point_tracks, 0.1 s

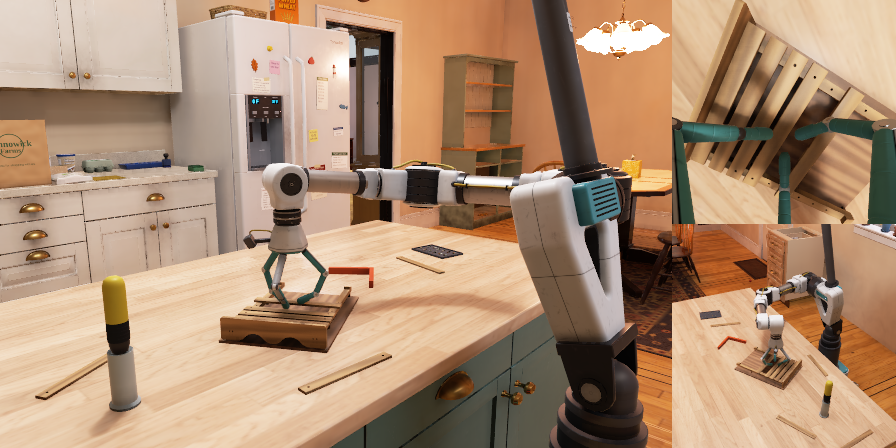R -101 198 1142, 1 98 20, 24 -20 95, 32, tips 0 -23 167, 19 12 167, -19 12 167. Base. Camera 446, -1 -98 -20
0: (287.6, 260.1, 1.119)
1: (285.3, 317.2, 1.118)
2: (292.9, 308.7, 1.167)
3: (0.000, -0.023, 0.167)
4: (0.019, 0.012, 0.167)
5: (-0.019, 0.012, 0.167)
base: (0.000, 0.000, 0.000)

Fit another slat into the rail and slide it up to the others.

0: (287.4, 257.0, 1.117)
1: (285.1, 314.2, 1.116)
2: (292.8, 305.6, 1.166)
5: (-0.020, 0.012, 0.167)
